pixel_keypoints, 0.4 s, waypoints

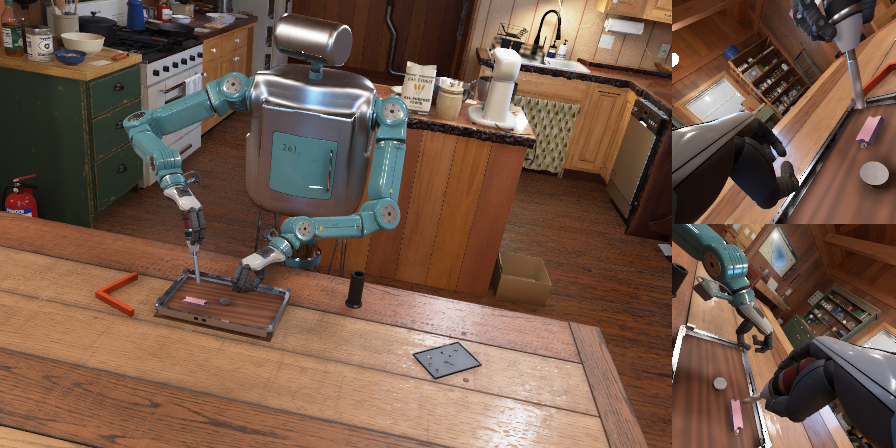R -366 37 1485, 5 99 16, 60 10 -80, 25, tips 15 24 124, 24 65 125, 6 64 125. L -235 176 1446, -38 92 10, 48 11 87, 3, tips 18 -34 106, 18 -60 108, 6 -44 74. Base. Camera 911, 12 -89 -44

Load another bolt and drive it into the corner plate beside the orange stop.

R416421482413488488419492498t504536486i498484495m500486494 L487565491470628494467630492t500499500i500500500m500500500 B500500500
